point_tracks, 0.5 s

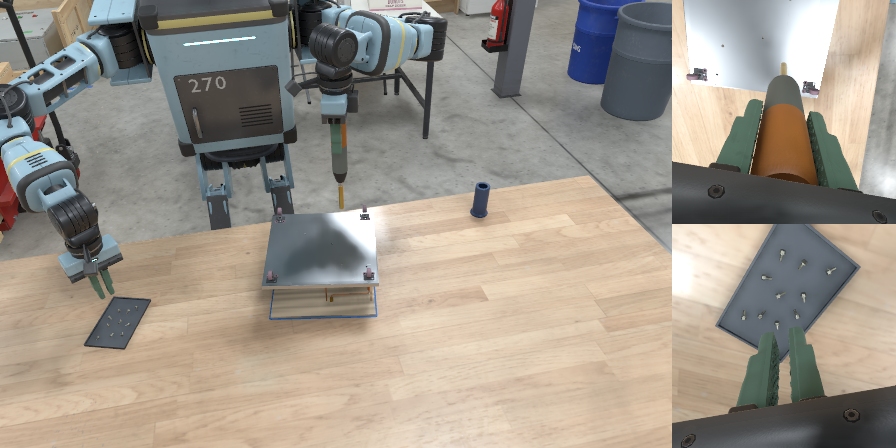R -512 147 1181, 4 78 62, -76 42 -49, 10. L 4 -172 1127, 4 78 63, 10 -63 77, 34. Base. Camera 927, -4 -78 -62
0: (86.5, 248.7, 1.107)
1: (110.7, 286.2, 1.188)
2: (97.5, 292.8, 1.174)
10: (334.5, 88.5, 1.052)
11: (338.2, 135.2, 1.148)
12: (335.6, 148.3, 1.106)
base: (0.000, 0.000, 0.000)

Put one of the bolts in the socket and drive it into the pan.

0: (86.6, 248.4, 1.107)
1: (110.8, 286.0, 1.188)
2: (97.5, 292.6, 1.173)
10: (319.7, 90.5, 1.039)
11: (323.6, 141.8, 1.121)
12: (322.4, 146.9, 1.105)
